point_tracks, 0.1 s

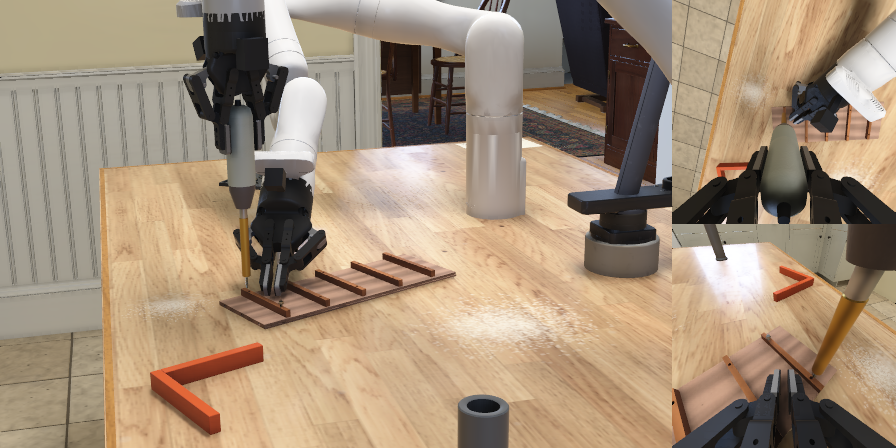R -81 69 1326, -9 77 -63, -99 -1 12, 8. L -120 -114 1259, 2 96 27, 84 -17 52, 36. Camera 450, -3 -96 -27
0: (284.0, 206.0, 1.402)
1: (283.7, 275.8, 1.324)
2: (262.8, 275.5, 1.328)
10: (233.8, 33.5, 1.226)
11: (258.4, 128.8, 1.273)
12: (218.6, 134.2, 1.244)

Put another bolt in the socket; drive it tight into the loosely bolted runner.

0: (284.5, 208.6, 1.403)
1: (285.2, 279.0, 1.326)
2: (263.3, 278.7, 1.330)
10: (235.0, 32.7, 1.225)
11: (256.0, 128.5, 1.270)
12: (223.2, 132.9, 1.246)
